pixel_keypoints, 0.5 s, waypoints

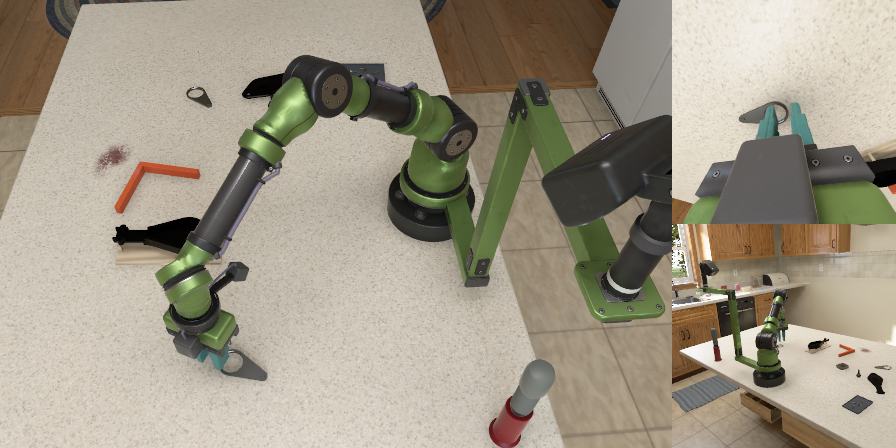R -197 209 929, 0 64 77, -91 -32 27, 22. Camera 891, 0 -64 -77

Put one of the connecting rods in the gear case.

R361644499386709499364695499
